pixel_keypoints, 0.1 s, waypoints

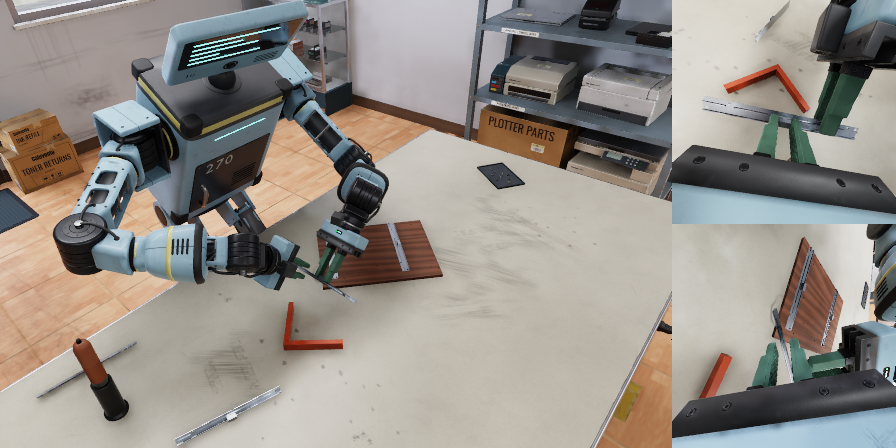R -82 110 1153, 52 24 82, 44 -90 -2, 18. L -28 120 1133, -45 90 1, -73 -37 58, 17. Base. Camera 851, -5 -81 -59

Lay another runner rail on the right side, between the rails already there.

R431553492459576493465555493 L510506500484571496490576504 B500500500
